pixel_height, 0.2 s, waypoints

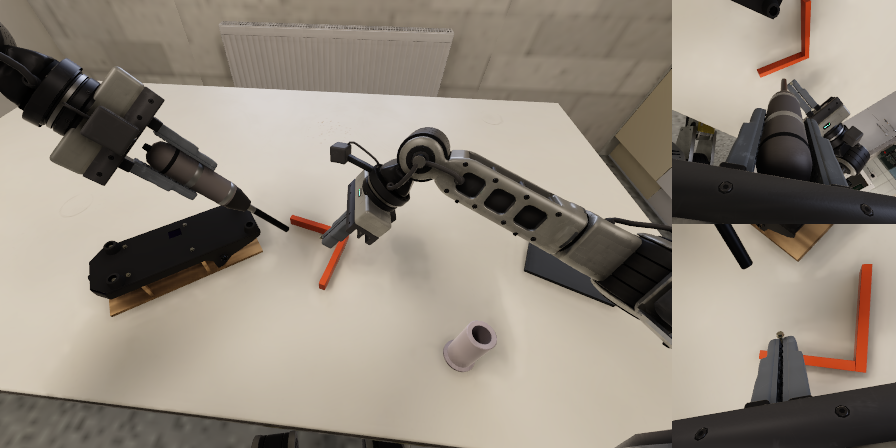R -9 399 302, -60 80 -7, 6 13 99, 2. L -179 244 284, 62 78 8, 56 -51 65, 35. Base. Head -6 50. Camera 489, 0 77 64, 100 0 0

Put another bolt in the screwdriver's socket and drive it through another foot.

R308234100512485509498 L195175245500500500490 B500500500
